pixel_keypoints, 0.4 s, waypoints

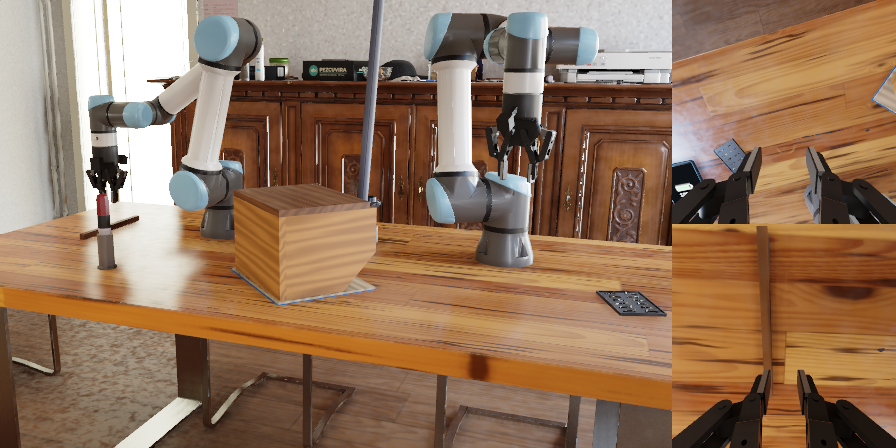R -691 -89 2079, 1 98 22, 95 6 -30, 29. L 359 -107 1354, -1 98 22, -82 -13 56, 49. Camera 491, 0 -98 -22

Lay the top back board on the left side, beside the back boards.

R263429509259486509272488509 L683327500663416500696420500
